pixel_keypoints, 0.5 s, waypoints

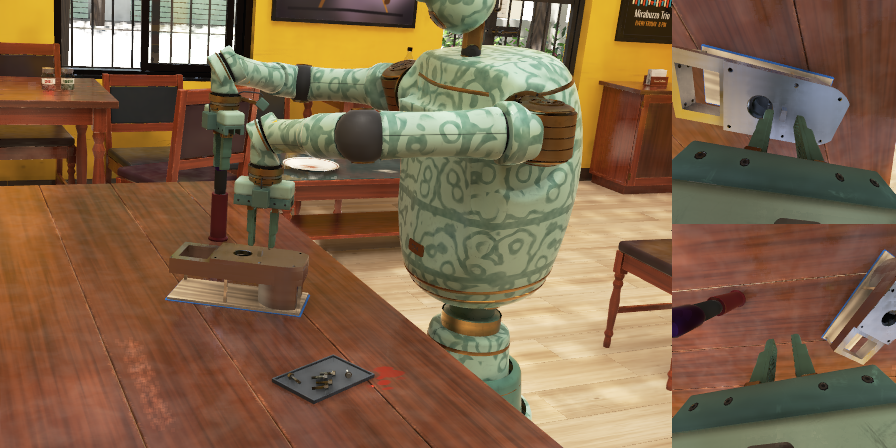R -252 -134 1921, -9 95 28, 53 29 -80, 22. L -147 32 1726, -8 96 29, 99 11 -10, 30. Base. Camera 1423, 8 -95 -29

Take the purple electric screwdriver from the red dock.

R390287541375360545399371536 L429431499438521499413517499
